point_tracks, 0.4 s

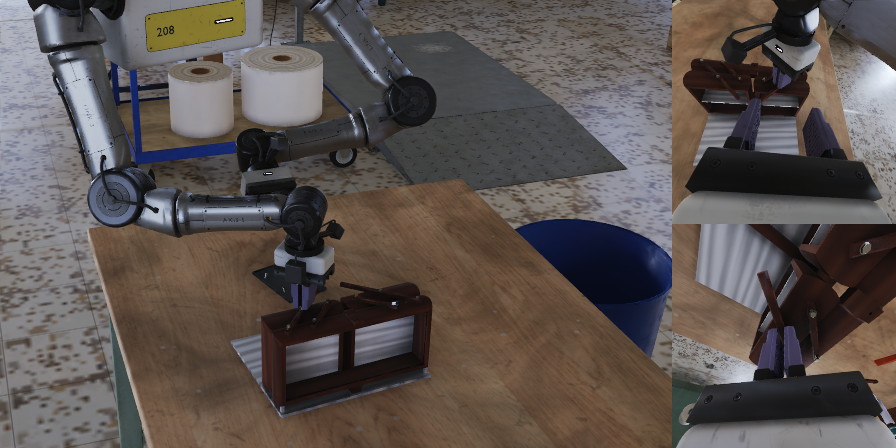R -57 133 1877, -2 88 47, 93 19 -33, 6. L -107 -14 1965, 31 73 -61, -94 14 -31, 54. Base. Camera 1174, 2 -89 -46
0: (303.4, 238.6, 1.821)
1: (296.6, 295.8, 1.881)
2: (309.9, 298.9, 1.873)
10: (261.0, 170.5, 2.038)
11: (259.0, 218.1, 1.953)
12: (296.8, 212.5, 1.976)
base: (0.000, 0.000, 0.000)

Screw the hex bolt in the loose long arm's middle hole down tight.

0: (300.4, 240.1, 1.823)
1: (294.6, 298.9, 1.878)
2: (305.8, 298.8, 1.879)
10: (260.8, 170.4, 2.038)
11: (258.8, 218.0, 1.953)
12: (296.5, 212.5, 1.976)
